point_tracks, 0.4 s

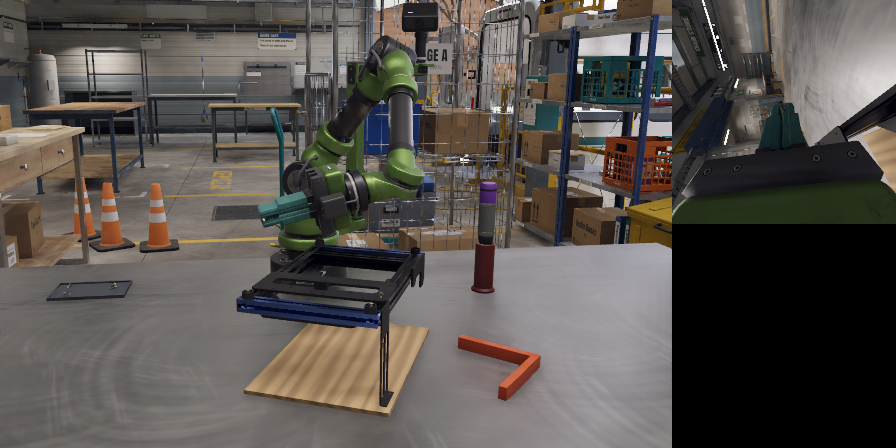R -104 -14 979, -95 26 -17, 18 90 41, 6. Camera 431, 0 -97 -22
0: (341.5, 193.9, 0.999)
1: (265.0, 206.2, 0.974)
2: (268.7, 221.6, 0.985)

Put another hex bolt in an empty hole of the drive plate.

0: (368.6, 202.2, 0.986)
1: (292.5, 212.2, 0.952)
2: (293.2, 222.7, 0.965)
